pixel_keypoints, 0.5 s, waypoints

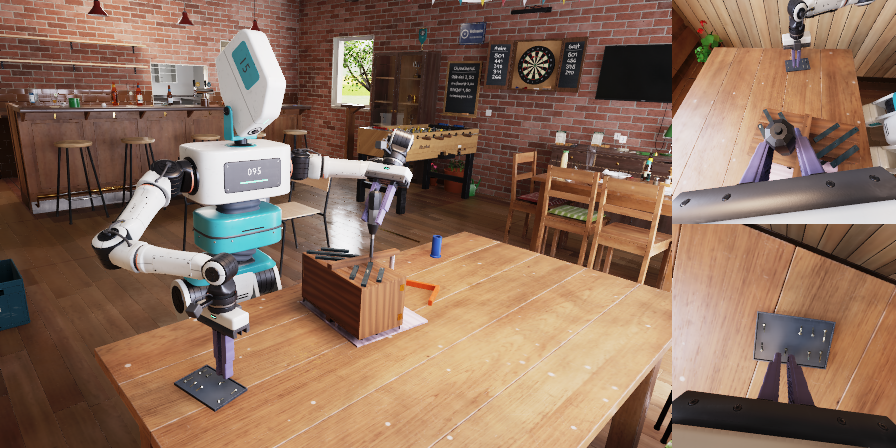R -263 346 1091, -4 96 29, -79 -20 57, 12. L 104 -16 1333, -36 91 -21, -83 -20 53, 34. Base. Camera 1457, 4 -95 -30

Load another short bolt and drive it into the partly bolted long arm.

R387660506393730505384723505 L549438501528491500541495504 B500500500
